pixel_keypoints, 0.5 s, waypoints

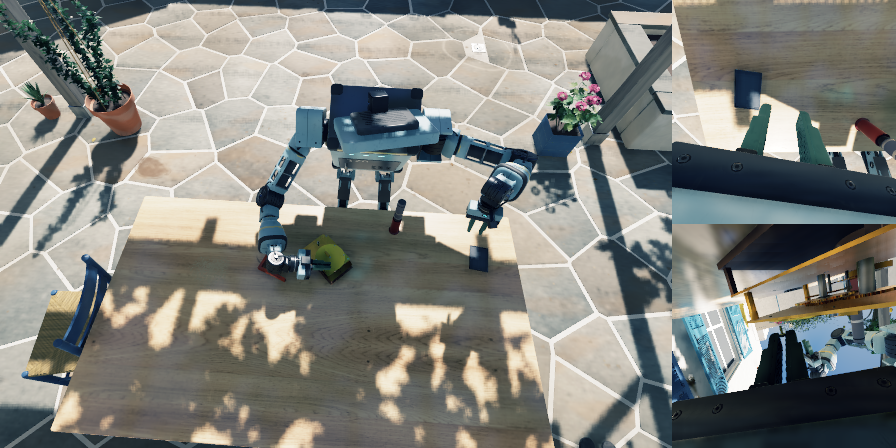R -33 168 1445, 97 8 22, -4 -87 49, 6. L 509 20 1317, -1 62 78, -95 -25 18, 30. Base. Camera 2187, 0 -50 -86

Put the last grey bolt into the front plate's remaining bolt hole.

R460565497490569499491564495 B500500500
